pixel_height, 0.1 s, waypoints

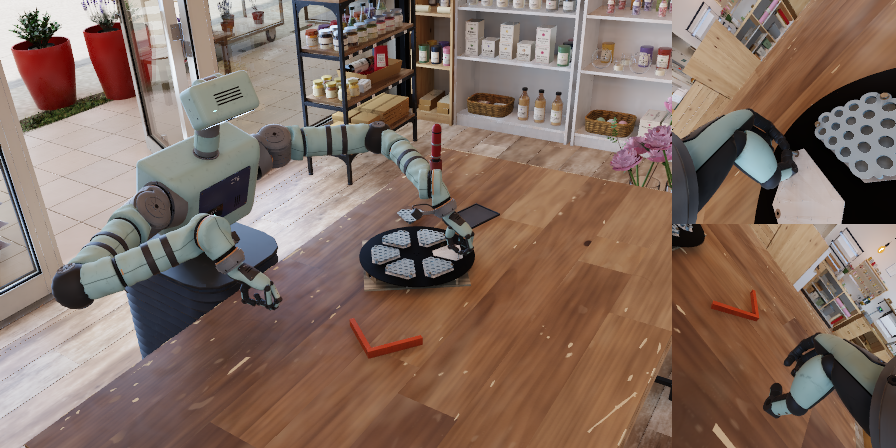R -219 860 1211, 0 100 0, 89 0 -45, 18, tips 14 18 91, 14 60 92, 5 36 62. L 262 966 1557, -2 100 1, -82 -2 57, 0, tips 14 -31 90, 16 -45 92, 6 -38 54. Base. Camera 1007, -3 48 88, 100 7 0

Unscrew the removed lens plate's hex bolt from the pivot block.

R261307148500499500499t500500500m500500499 L458253041500450500501t501497498i500505498m500501501 B500500500
